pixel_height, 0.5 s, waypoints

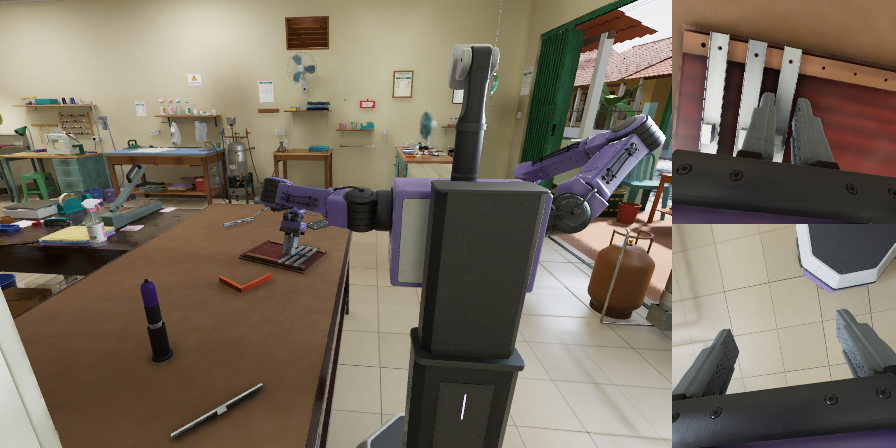R 670 405 1064, -5 90 -42, -99 0 11, 94. L -194 534 1215, -18 91 -37, -90 0 44, 20. Base. Camera 581, 0 33 95, 100 0 0

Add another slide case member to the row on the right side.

R527232176 L285242097506535495500 B500500500
